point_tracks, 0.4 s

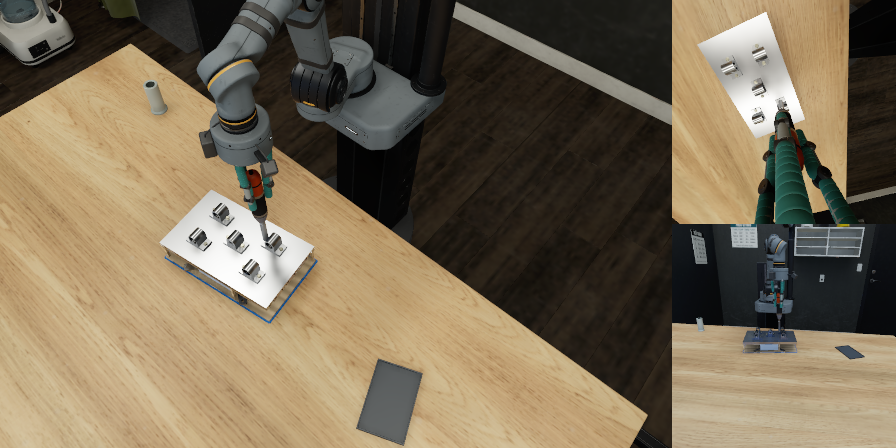R -158 -58 1048, 2 57 82, 21 -80 56, 33. Base. Camera 1080, 0 -56 -83
0: (245.6, 151.9, 0.950)
1: (250.9, 204.0, 1.034)
2: (258.8, 183.4, 1.063)
base: (0.000, 0.000, 0.000)

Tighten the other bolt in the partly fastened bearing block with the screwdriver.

0: (245.8, 152.5, 0.953)
1: (253.7, 197.9, 1.045)
2: (256.7, 190.1, 1.057)
